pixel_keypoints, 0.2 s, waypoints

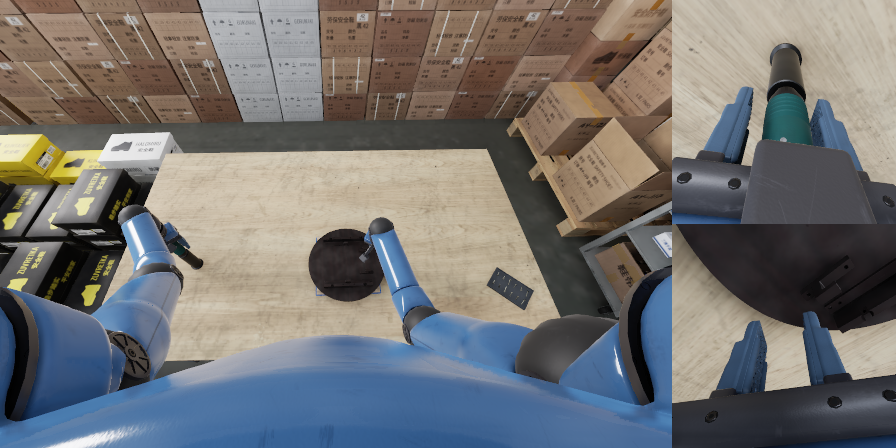R 163 90 999, 10 33 94, -87 -42 25, 35. L -572 94 926, 1 50 87, 76 -57 32, 54. Base. Camera 993, 0 -50 -87

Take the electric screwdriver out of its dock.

L322514500347533493338541507 B500500500
